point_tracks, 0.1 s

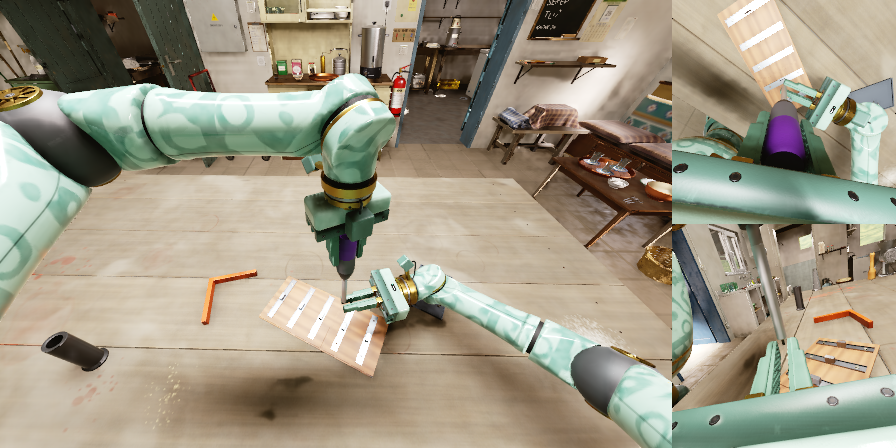R 25 177 498, -97 17 -18, -24 -66 71, 10. L 17 50 378, 1 74 68, 91 -28 30, 33. Base. Camera 1339, 0 -73 -68
0: (396.1, 290.7, 0.520)
1: (348.3, 308.8, 0.488)
2: (344.6, 296.5, 0.509)
10: (347.1, 193.9, 0.297)
11: (358.8, 247.5, 0.386)
12: (330.4, 257.6, 0.370)
base: (0.000, 0.000, 0.000)

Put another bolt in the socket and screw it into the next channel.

0: (397.9, 290.4, 0.520)
1: (350.2, 308.4, 0.488)
2: (346.4, 296.1, 0.509)
10: (347.3, 191.9, 0.294)
11: (356.5, 247.2, 0.382)
12: (333.2, 255.5, 0.369)
